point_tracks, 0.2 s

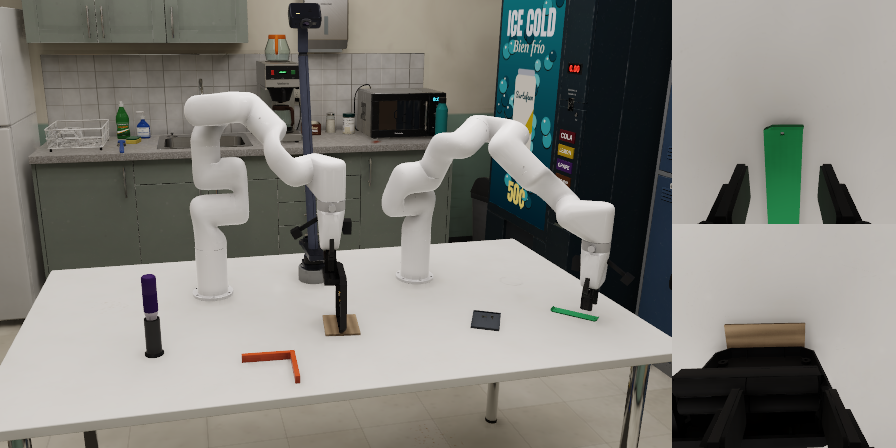R -16 101 1797, -2 95 30, -7 -30 95, 54. L 721 214 1867, 0 96 28, -57 23 -79, 48. Camera 785, 0 -96 -28
0: (329.8, 218.2, 1.760)
1: (329.9, 265.0, 1.761)
2: (328.2, 255.3, 1.832)
10: (593.3, 258.3, 1.834)
11: (585.3, 302.1, 1.840)
12: (591.6, 294.4, 1.894)

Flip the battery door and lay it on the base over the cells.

0: (329.8, 217.7, 1.760)
1: (329.9, 264.5, 1.761)
2: (328.2, 254.8, 1.831)
10: (593.2, 258.2, 1.834)
11: (585.3, 302.0, 1.840)
12: (591.5, 294.3, 1.894)
